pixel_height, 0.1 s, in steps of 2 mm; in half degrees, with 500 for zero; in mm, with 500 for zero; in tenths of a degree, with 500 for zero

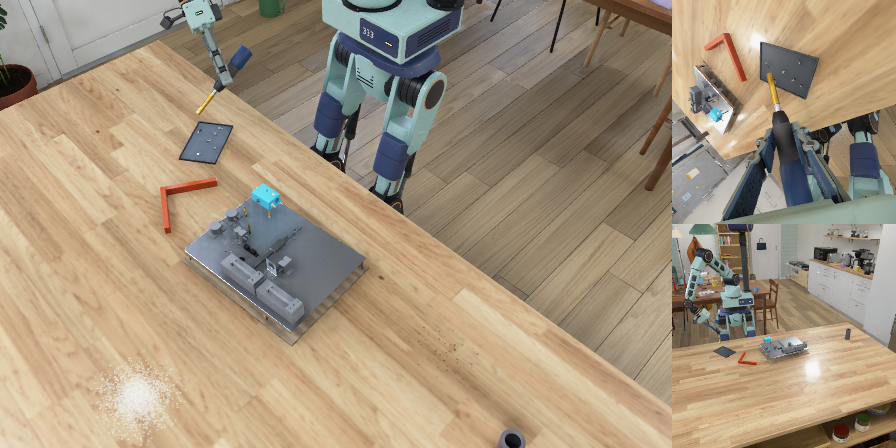R -280 862 1237, 35 79 -51, -22 60 77, 29. Base. Camera 1765, 0 75 66, 100 0 0

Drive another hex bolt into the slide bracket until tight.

R223075438499484508471
